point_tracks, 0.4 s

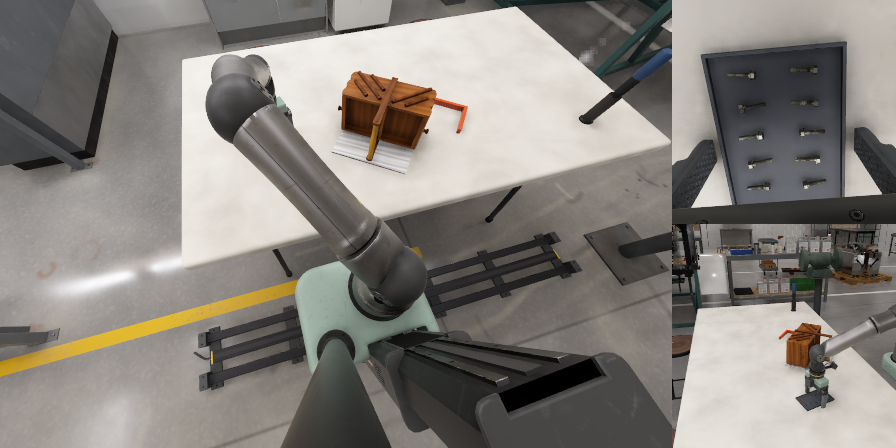R -215 -319 807, 0 40 91, -85 48 -21, 110. Base. Camera 622, 0 -40 -91
0: (265.9, 105.1, 0.698)
1: (291.3, 127.5, 0.821)
2: (258.7, 141.9, 0.793)
base: (0.000, 0.000, 0.000)

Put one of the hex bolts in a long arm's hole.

0: (265.9, 103.9, 0.694)
1: (291.4, 126.7, 0.818)
2: (258.6, 141.0, 0.790)
